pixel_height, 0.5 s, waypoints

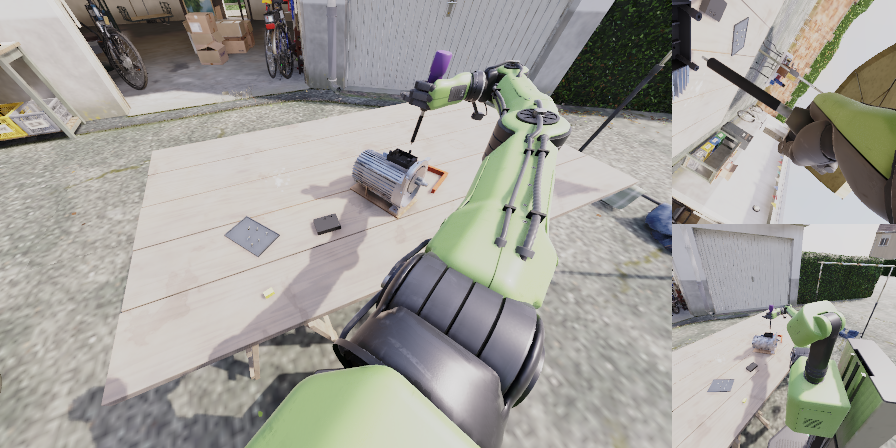R 197 234 661, -71 9 70, -70 6 -71, 0, tips 19 61 119, 15 66 125, 6 41 74, -9 35 65. Base. Head -48 50. Camera 567, 0 77 64, 100 0 0

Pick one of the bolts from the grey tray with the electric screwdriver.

R389092329499496499500t501518489i506468485m500500498r500502496 B500500500 E500500
